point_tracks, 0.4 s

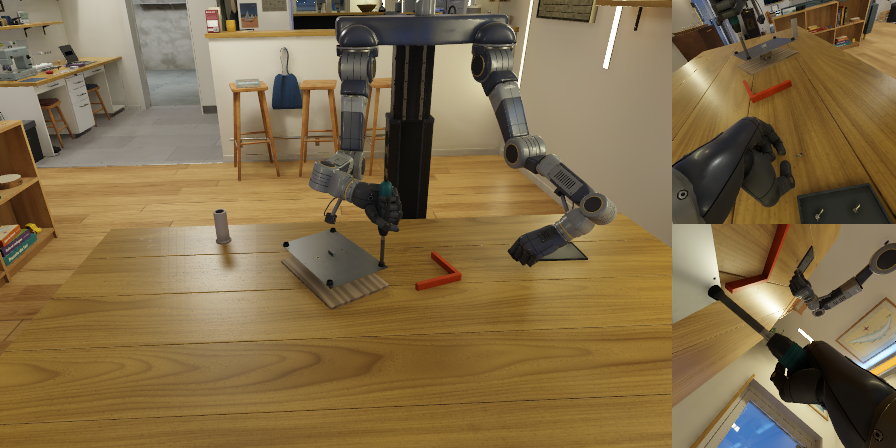R 134 1 1056, 30 52 -80, 93 2 37, 0, tips 35 64 103, 20 38 68, 5 36 69, -9 32 65, -22 30 63. L 517 96 1280, -8 64 76, 98 -10 19, 2, tips 18 -35 107, 19 -59 108, 6 -43 74, -10 -40 66, -21 -39 59. Base. Camera 677, -2 -90 -44
0: (374.1, 198.8, 1.152)
1: (389.7, 223.4, 1.052)
2: (397.4, 223.6, 1.060)
3: (0.035, 0.064, 0.103)
4: (0.020, 0.038, 0.068)
5: (0.005, 0.036, 0.069)
6: (-0.009, 0.032, 0.065)
7: (-0.022, 0.030, 0.063)
10: (538.7, 230.4, 1.189)
11: (524.2, 257.2, 1.282)
12: (517.2, 258.1, 1.278)
13: (0.018, -0.035, 0.107)
14: (0.019, -0.059, 0.108)
15: (0.006, -0.043, 0.074)
16: (-0.010, -0.040, 0.066)
17: (-0.021, -0.039, 0.059)
base: (0.000, 0.000, 0.000)

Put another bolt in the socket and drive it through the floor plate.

0: (374.0, 198.9, 1.152)
1: (389.6, 223.6, 1.053)
2: (397.3, 223.7, 1.060)
3: (0.034, 0.065, 0.102)
4: (0.021, 0.044, 0.057)
5: (0.006, 0.043, 0.058)
6: (-0.011, 0.042, 0.050)
7: (-0.023, 0.040, 0.048)
10: (531.4, 232.4, 1.211)
11: (517.7, 258.5, 1.304)
12: (510.8, 259.4, 1.300)
13: (0.018, -0.034, 0.107)
17: (-0.021, -0.039, 0.060)
